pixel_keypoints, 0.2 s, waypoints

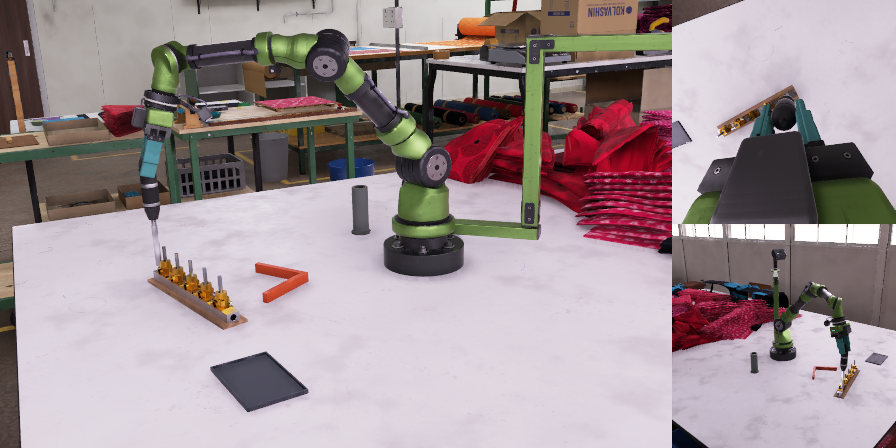R -373 -109 1467, -25 95 18, -32 -26 91, 33. Camera 540, -4 -96 -29

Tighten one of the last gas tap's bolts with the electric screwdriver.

R325329500313418510312416489
